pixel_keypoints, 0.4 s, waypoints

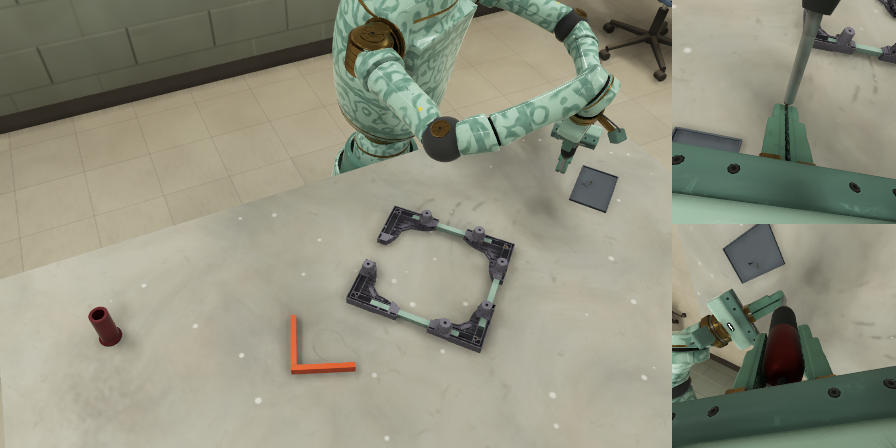R 527 -189 1275, 19 31 93, -61 78 -14, 32. L 567 -142 1437, -39 92 -1, -88 -36 32, 2. Base. Camera 1086, 0 -66 -75

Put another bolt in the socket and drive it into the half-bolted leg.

R746332499739368497731375502 L741349500720414499725416501 B500500500
